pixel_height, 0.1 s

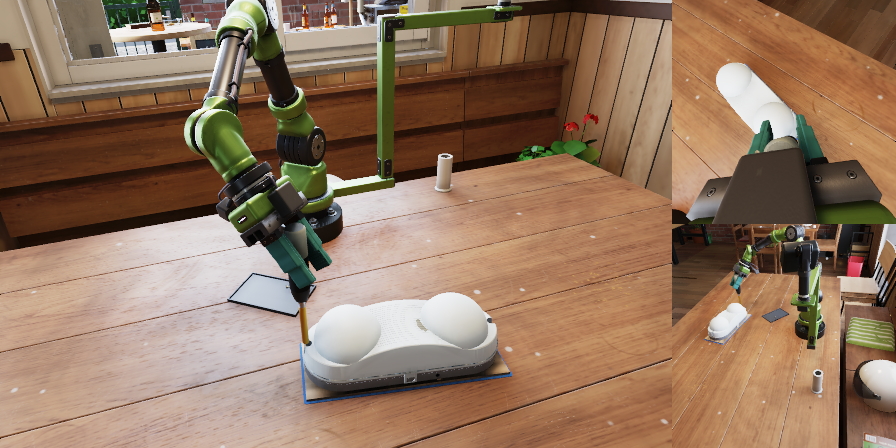R -49 352 513, 54 80 -28, -46 0 -89, 35. Camera 556, -2 49 87, 100 5 0

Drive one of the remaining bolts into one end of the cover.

R312273195500500500465
